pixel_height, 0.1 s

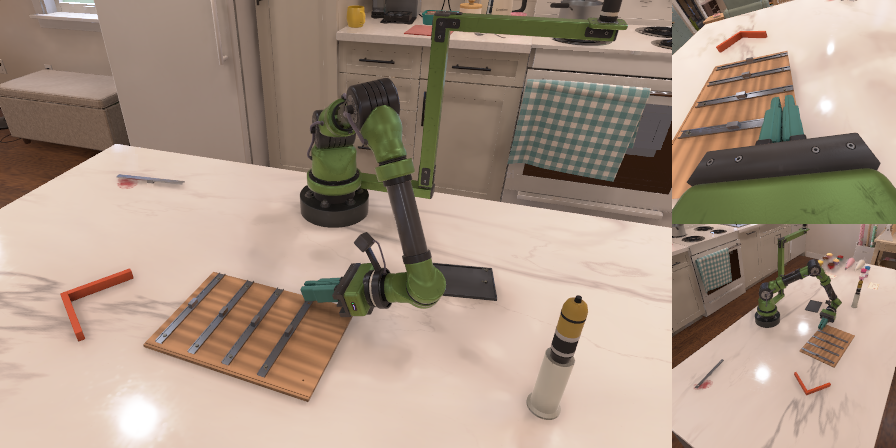R -52 592 692, -88 33 34, 36 1 93, 6. Camera 632, 0 54 84, 100 1 0

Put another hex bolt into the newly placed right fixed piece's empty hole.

R310292036500500500494
